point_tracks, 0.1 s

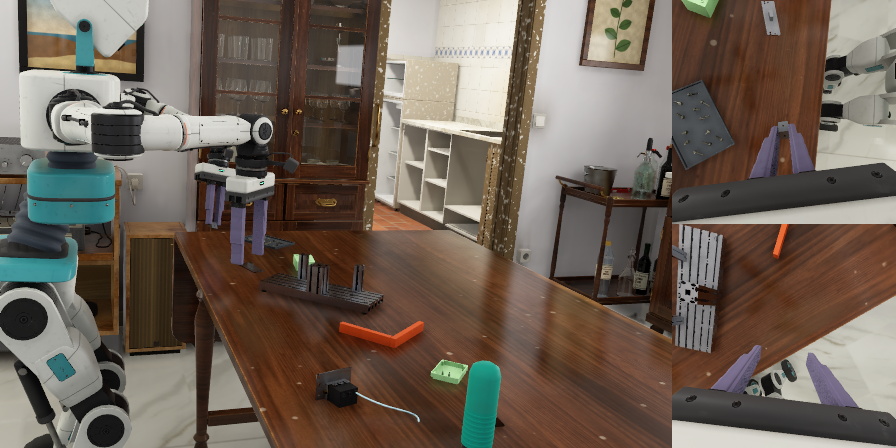R -184 61 1466, -7 97 22, -36 18 -92, 80. L -367 -8 2101, -6 99 -15, -79 -14 -60, 17. Base. Camera 1292, 7 -97 -21
0: (249.4, 196.0, 1.440)
1: (257.8, 247.4, 1.511)
2: (235.2, 257.7, 1.420)
10: (215.7, 180.9, 2.119)
11: (206.7, 219.3, 2.090)
12: (217.7, 221.0, 2.113)
base: (0.000, 0.000, 0.000)

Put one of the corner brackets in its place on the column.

0: (249.8, 195.9, 1.440)
1: (258.0, 247.2, 1.513)
2: (235.1, 257.6, 1.421)
10: (219.8, 179.0, 2.104)
11: (211.1, 216.2, 2.065)
12: (216.1, 218.2, 2.080)
